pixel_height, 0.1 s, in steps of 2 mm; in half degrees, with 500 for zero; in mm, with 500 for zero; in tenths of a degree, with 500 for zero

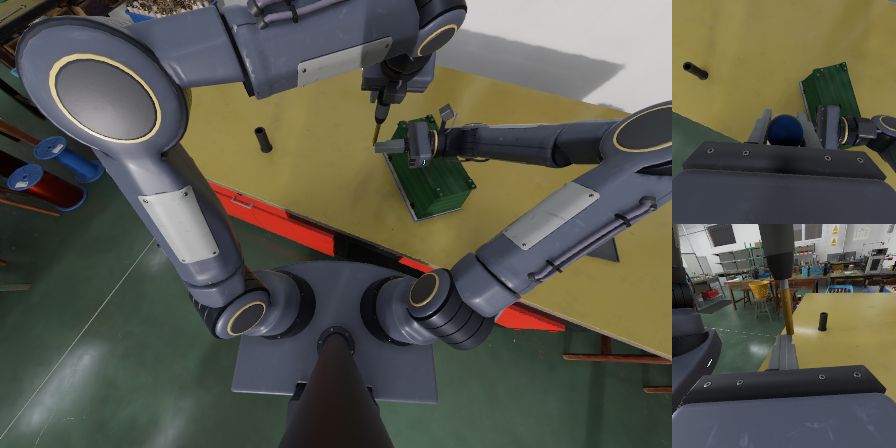R 114 466 416, -99 16 5, 5 0 100, 0. L 101 329 429, 1 87 50, 100 1 -4, 36. Base. Camera 1469, 0 92 39, 100 0 0

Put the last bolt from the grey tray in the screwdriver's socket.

R378146502500500501500 L384098567498501499465 B500500500
